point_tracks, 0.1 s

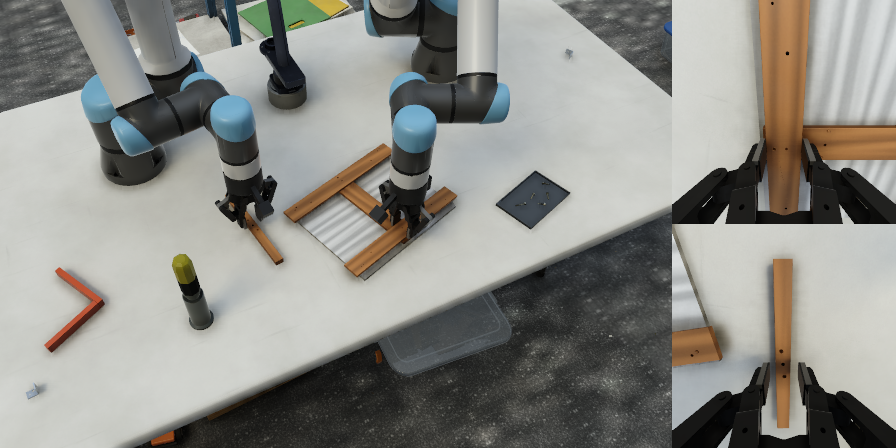R -181 -18 1325, 1 62 78, -83 44 -35, 32. L 143 -1 1318, 1 62 79, -68 -57 46, 38. Camera 1073, -1 -62 -78
0: (242.6, 175.7, 1.231)
1: (260.2, 209.0, 1.334)
2: (238.8, 219.8, 1.316)
10: (407.1, 184.6, 1.224)
11: (392.8, 214.7, 1.332)
12: (412.9, 230.3, 1.305)

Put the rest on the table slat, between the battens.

0: (243.7, 179.3, 1.240)
1: (261.2, 212.2, 1.342)
2: (239.9, 222.9, 1.325)
10: (407.0, 184.7, 1.224)
11: (394.4, 216.0, 1.330)
12: (411.1, 229.0, 1.308)
